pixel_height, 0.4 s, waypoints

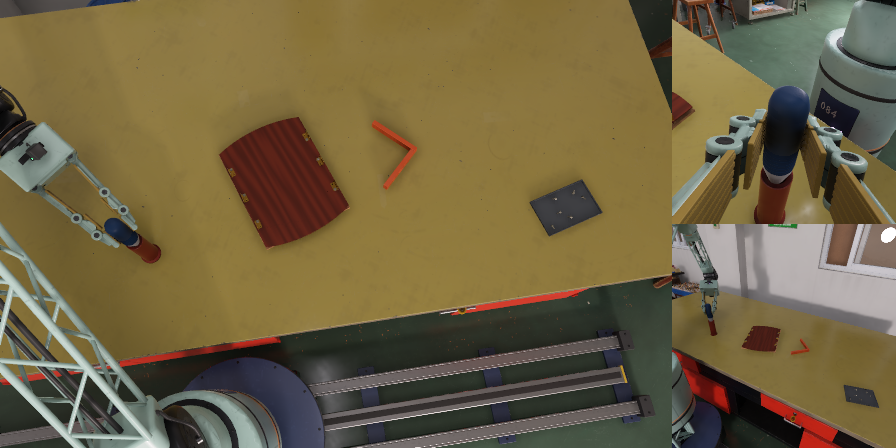R -455 1047 315, 67 47 -58, -66 0 -75, 35. Base. Camera 1235, -1 95 30, 100 1 0

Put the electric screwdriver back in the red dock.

R118229187501500501491 B500500500
